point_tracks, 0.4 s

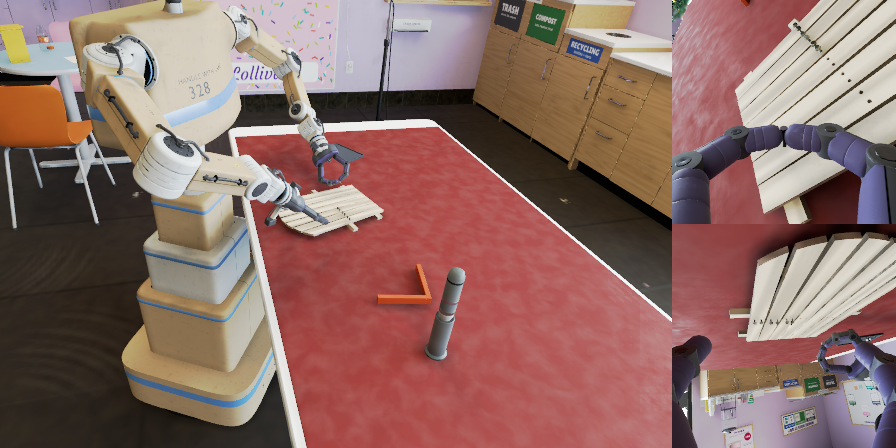R -77 -44 1228, 37 20 91, -72 -56 42, 110, tips 0 -64 146, 0 63 147. L 13 -137 1468, 44 83 -34, -84 51 17, 1, tips 0 9 130, 0 -9 131. Base. Camera 758, 6 -83 -56
0: (286.5, 196.0, 1.120)
1: (323.7, 220.3, 1.201)
2: (291.2, 194.6, 1.255)
3: (0.000, -0.064, 0.146)
4: (0.000, 0.063, 0.147)
10: (323.1, 153.0, 1.508)
11: (336.1, 183.2, 1.470)
12: (341.5, 179.8, 1.466)
13: (0.000, 0.009, 0.130)
14: (0.000, -0.009, 0.131)
base: (0.000, 0.000, 0.000)

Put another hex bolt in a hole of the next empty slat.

0: (286.5, 196.0, 1.120)
1: (323.7, 220.3, 1.201)
2: (291.2, 194.6, 1.256)
10: (320.6, 158.5, 1.490)
11: (335.0, 186.5, 1.439)
12: (340.4, 183.5, 1.441)
13: (0.000, 0.005, 0.128)
14: (0.000, -0.002, 0.127)
